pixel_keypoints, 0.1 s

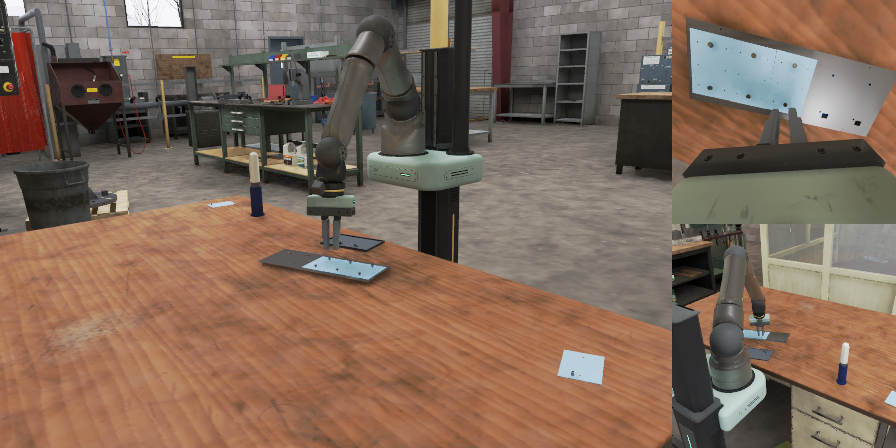R -12 51 1371, 0 99 13, -97 -3 25, 13. Base. Camera 1209, -3 -97 -26

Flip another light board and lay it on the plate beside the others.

R494457499 B501513500
